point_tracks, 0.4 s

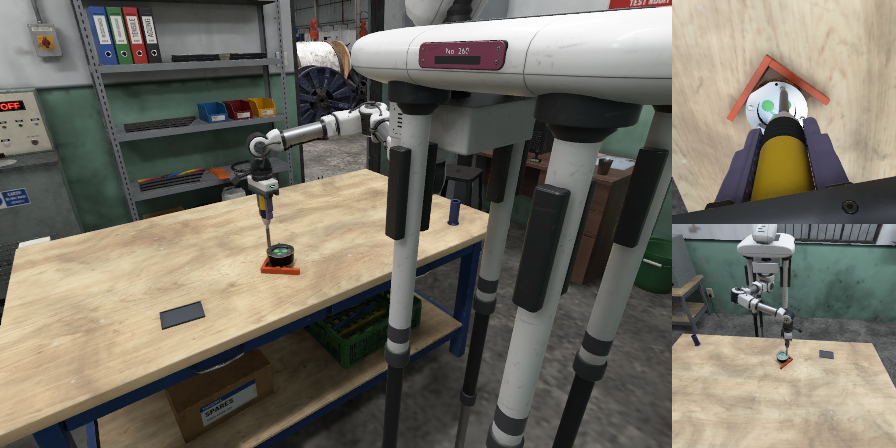R -226 -33 1229, 2 91 42, -65 -31 69, 33. Base. Camera 678, -2 -91 -42
0: (261.2, 177.1, 1.178)
1: (269.3, 215.1, 1.210)
2: (260.8, 210.3, 1.247)
base: (0.000, 0.000, 0.000)

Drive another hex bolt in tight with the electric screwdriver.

0: (260.2, 178.7, 1.178)
1: (265.7, 215.1, 1.221)
2: (262.4, 213.3, 1.235)
